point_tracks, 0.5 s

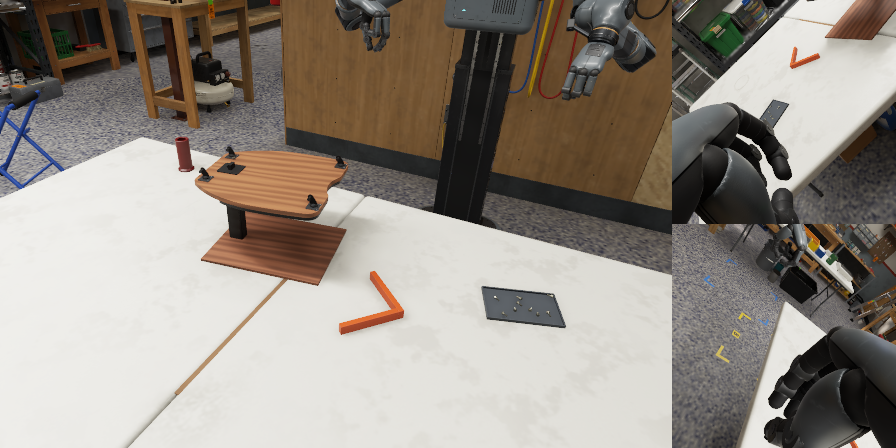R 103 -482 1270, 0 89 46, 82 26 -51, 8, tips 17 34 124, 25 59 125, 6 59 125, -13 40 67. L 583 -306 1164, -3 84 54, 59 -42 69, 0, tips 17 -35 107, 25 -58 109, 6 -44 75, -13 -40 67. Base. Camera 1406, 2 -84 -54
0: (374.6, -5.3, 1.215)
1: (368.6, 43.8, 1.277)
2: (377.6, 44.5, 1.263)
3: (0.017, 0.034, 0.124)
4: (0.025, 0.059, 0.125)
5: (0.006, 0.059, 0.125)
6: (-0.013, 0.040, 0.067)
10: (586.4, 48.4, 1.099)
11: (572.0, 98.0, 1.171)
12: (570.0, 100.0, 1.157)
13: (0.017, -0.035, 0.107)
14: (0.025, -0.058, 0.109)
15: (0.006, -0.044, 0.075)
16: (-0.013, -0.040, 0.067)
base: (0.000, 0.000, 0.000)

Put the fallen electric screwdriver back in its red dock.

0: (366.6, -6.3, 1.231)
1: (361.2, 42.2, 1.294)
2: (369.8, 42.9, 1.279)
3: (0.017, 0.035, 0.124)
4: (0.024, 0.059, 0.125)
6: (-0.013, 0.040, 0.066)
10: (574.4, 48.2, 1.098)
11: (561.2, 98.0, 1.169)
12: (558.7, 99.8, 1.156)
14: (0.025, -0.057, 0.109)
15: (0.006, -0.044, 0.074)
16: (-0.013, -0.041, 0.067)
base: (0.000, 0.000, 0.004)
